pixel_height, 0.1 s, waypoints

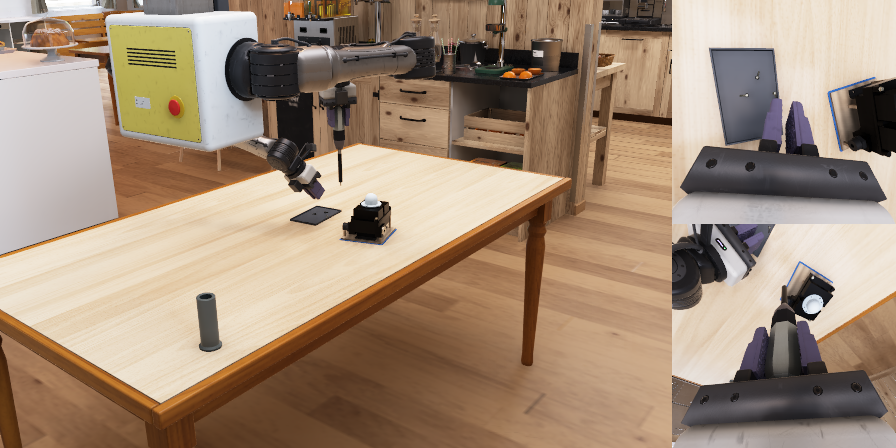R -4 408 1968, 0 100 2, 96 -1 27, 30. L -75 641 2045, 54 78 31, 67 -17 -73, 9. Base. Camera 733, -1 34 94, 100 3 0

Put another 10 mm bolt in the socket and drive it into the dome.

R360123327500533500470 L320193080449432515501 B500500501
